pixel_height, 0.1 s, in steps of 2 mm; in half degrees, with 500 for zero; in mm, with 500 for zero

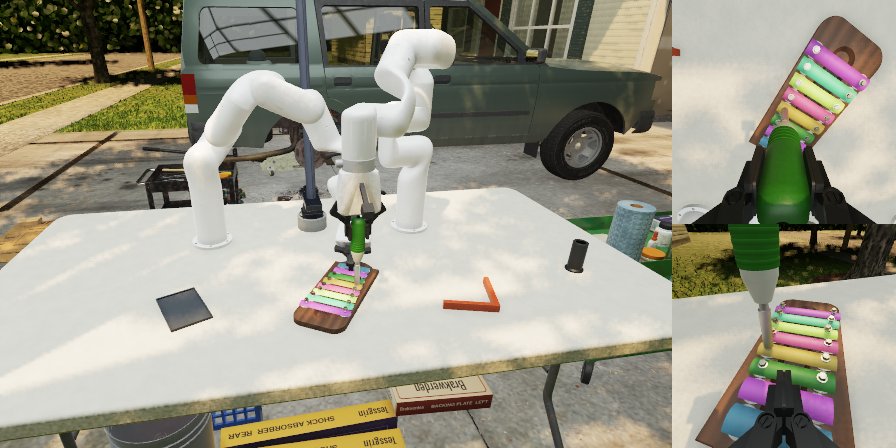R 41 555 989, -11 33 -94, -99 0 12, 0. L 52 421 906, 1 100 -2, -99 1 -17, 35. Camera 1360, 0 41 91, 100 0 0

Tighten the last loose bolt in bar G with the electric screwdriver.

R350262400501500500500 L357230467501500500465
